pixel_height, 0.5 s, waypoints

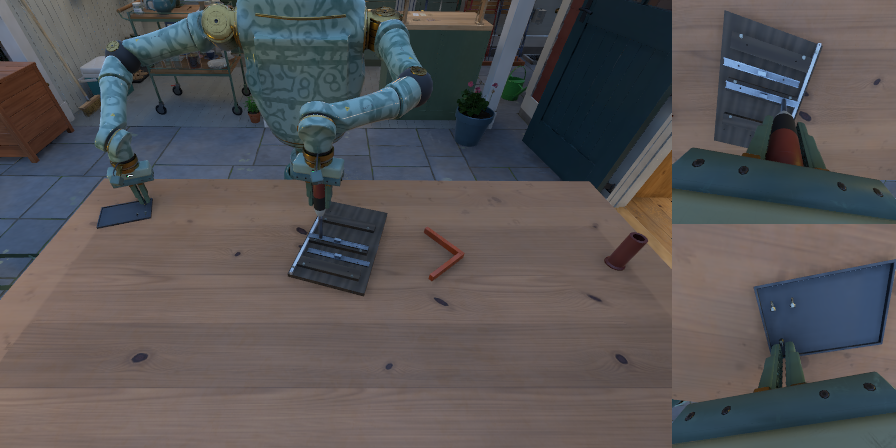R -604 672 809, 1 100 0, -93 1 -38, 6. L -35 530 634, 0 100 0, -97 0 23, 32. Base. Camera 690, 1 69 72, 100 -1 0

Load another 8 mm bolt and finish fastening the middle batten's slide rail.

R143199015500500500502 L319200161500500500490 B500500500
